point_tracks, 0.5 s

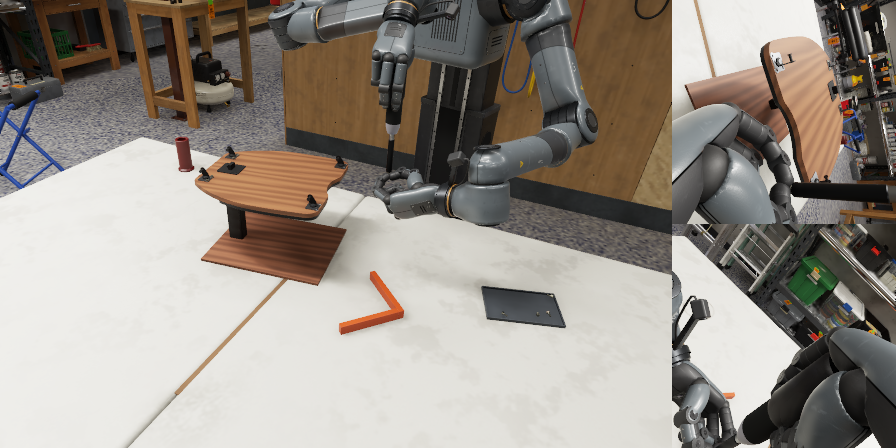R 106 -228 868, -7 88 46, -30 42 -85, 17, tips 10 30 122, 25 65 124, 6 61 124, -14 43 57. L 104 -97 953, -32 -57 75, 82 -57 -9, 0, tips 17 -40 107, 24 -51 109, 6 -44 66, -13 -41 59. Base. Camera 1406, 2 -84 -54
0: (401.3, 29.3, 0.813)
1: (394.5, 97.3, 0.884)
2: (390.5, 101.3, 0.853)
3: (0.010, 0.030, 0.122)
4: (0.025, 0.065, 0.124)
5: (0.006, 0.061, 0.124)
6: (-0.014, 0.043, 0.057)
10: (413.0, 207.7, 0.862)
11: (390.8, 172.2, 0.952)
12: (382.6, 177.9, 0.954)
13: (0.017, -0.040, 0.107)
14: (0.024, -0.051, 0.109)
15: (0.006, -0.044, 0.066)
16: (-0.013, -0.041, 0.059)
base: (0.000, 0.000, 0.000)

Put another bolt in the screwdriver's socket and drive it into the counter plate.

0: (398.3, 28.8, 0.813)
1: (390.8, 97.7, 0.877)
2: (392.5, 100.4, 0.858)
3: (0.018, 0.062, 0.109)
4: (0.023, 0.046, 0.116)
5: (0.006, 0.046, 0.116)
6: (-0.013, 0.042, 0.057)
10: (412.8, 207.3, 0.862)
11: (390.6, 171.8, 0.952)
12: (382.4, 177.5, 0.954)
13: (0.018, -0.044, 0.105)
14: (0.024, -0.048, 0.106)
